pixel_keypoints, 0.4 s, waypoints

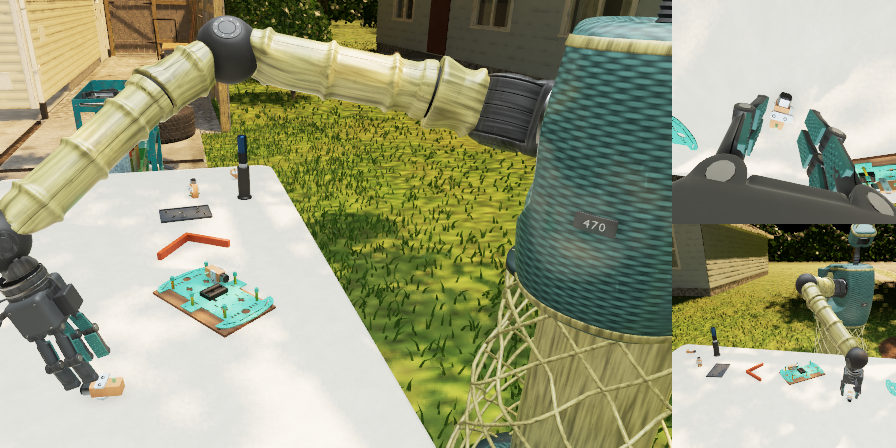R -398 219 806, 32 84 43, -11 -42 90, 50. Base. Camera 599, 3 -92 -40

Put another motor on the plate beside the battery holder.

R215639515249748515263703514 B500500500
